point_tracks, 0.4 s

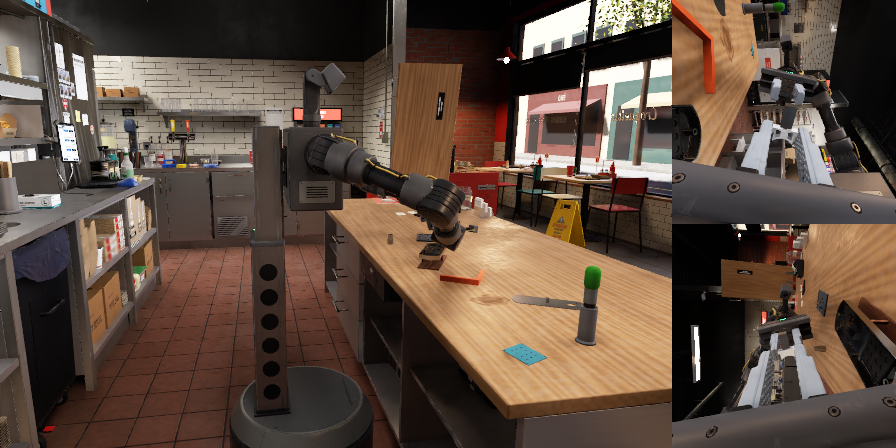R 396 -7 1707, 10 -19 98, 25 95 15, 25. L 379 -17 1788, -9 19 -98, -26 -95 -17, 27. Base. Camera 1272, 0 -98 -19
0: (446.9, 227.4, 1.590)
1: (441.1, 215.3, 1.704)
2: (443.8, 226.9, 1.711)
10: (429.5, 213.3, 1.905)
11: (431.6, 212.9, 1.784)
12: (434.4, 224.5, 1.792)
base: (0.000, 0.000, 0.000)

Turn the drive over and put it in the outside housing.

0: (447.9, 221.6, 1.557)
1: (441.7, 217.5, 1.678)
2: (444.3, 229.6, 1.675)
10: (428.7, 209.9, 1.907)
11: (432.2, 218.9, 1.793)
12: (434.3, 223.1, 1.799)
